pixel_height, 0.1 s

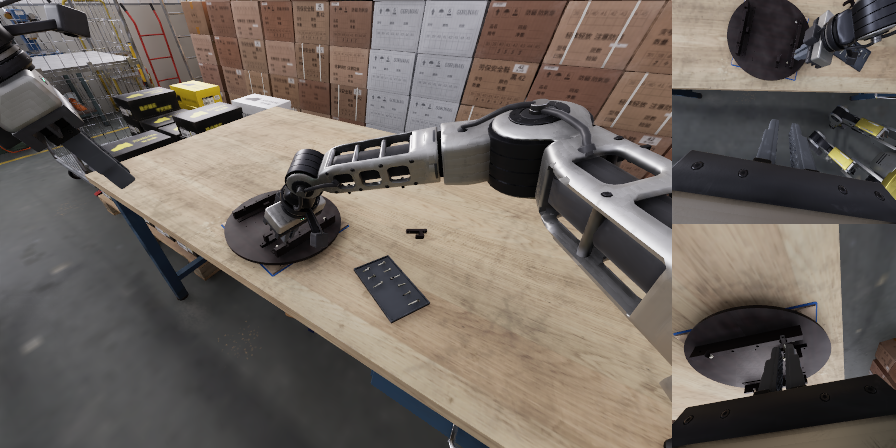R -108 396 436, -31 90 31, -70 0 -71, 6. L -278 167 299, 25 94 24, 70 0 -71, 16. Base. Head -13 40. Camera 474, 0 64 77, 100 0 0

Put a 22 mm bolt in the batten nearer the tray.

R286234076500500500496 L117172308500500500500 B500500500
